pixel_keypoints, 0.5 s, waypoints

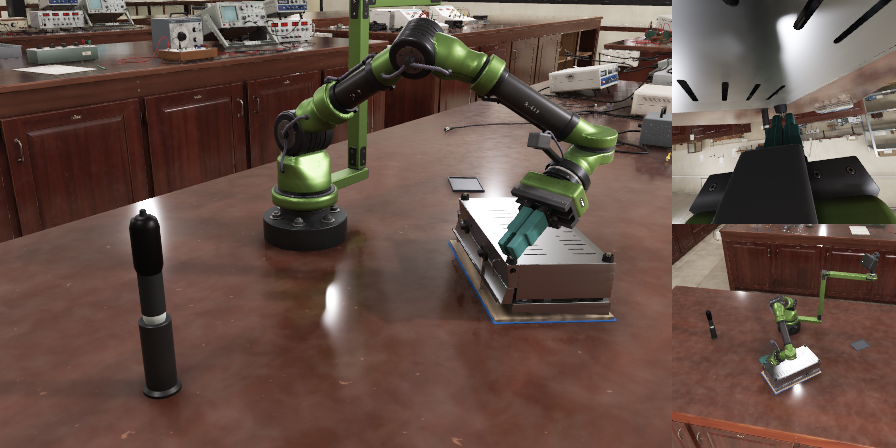R 257 32 925, -65 71 -26, 60 29 -74, 6. Camera 479, 0 -94 -35

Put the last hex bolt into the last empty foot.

R720448506667527500679533505
